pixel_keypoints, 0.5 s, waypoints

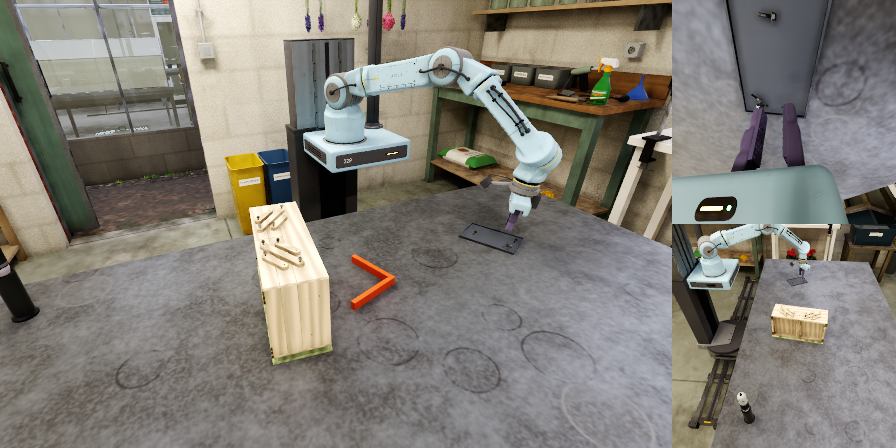R 468 -5 960, -12 87 48, 41 -39 82, 20. Base. Camera 521, -2 -88 -48

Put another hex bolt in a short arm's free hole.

R683442490670510485673503482
